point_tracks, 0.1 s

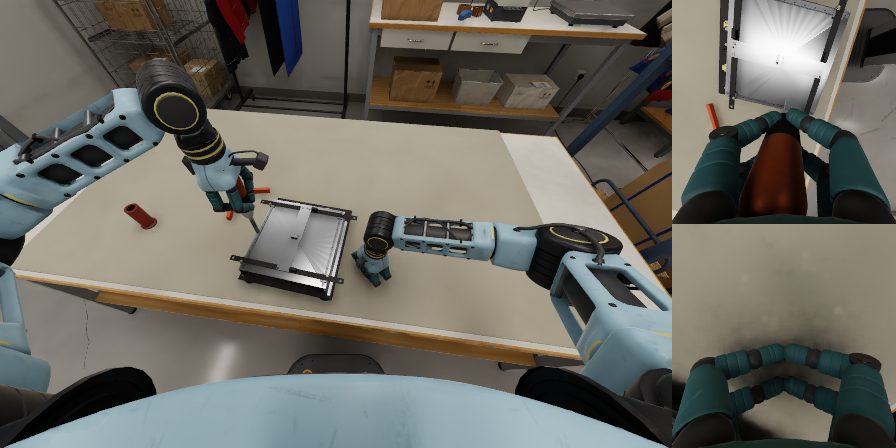R 100 142 676, 0 57 82, 53 69 -49, 0, tips 19 -6 109, 19 7 109, -19 7 109, -19 -7 109. L -200 -45 473, 3 51 86, 0 86 -51, 4, tips 21 10 128, 19 -10 129, -19 -2 129, -19 8 130. Base. Head 0 55. Camera 628, 0 -57 -82
0: (373.6, 251.3, 0.578)
1: (366.2, 267.4, 0.681)
2: (370.2, 272.6, 0.671)
3: (0.019, -0.006, 0.109)
4: (0.019, 0.007, 0.109)
5: (-0.019, 0.007, 0.109)
6: (-0.019, -0.007, 0.109)
10: (211.5, 158.2, 0.370)
11: (239.0, 206.1, 0.467)
12: (241.4, 197.0, 0.479)
13: (0.021, 0.010, 0.128)
14: (0.019, -0.010, 0.129)
15: (-0.019, -0.002, 0.129)
16: (-0.019, 0.008, 0.130)
base: (0.000, 0.000, 0.000)
head: (-0.001, 0.961)

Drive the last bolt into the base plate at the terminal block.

0: (373.4, 251.7, 0.579)
1: (366.0, 267.7, 0.683)
2: (370.1, 273.0, 0.673)
3: (0.019, -0.003, 0.107)
4: (0.019, 0.002, 0.106)
5: (-0.019, 0.003, 0.106)
6: (-0.019, -0.003, 0.106)
10: (211.4, 157.6, 0.370)
11: (239.1, 205.0, 0.467)
12: (241.2, 197.2, 0.478)
13: (0.019, -0.005, 0.120)
14: (0.019, 0.016, 0.113)
15: (-0.019, 0.024, 0.109)
16: (-0.019, -0.024, 0.109)
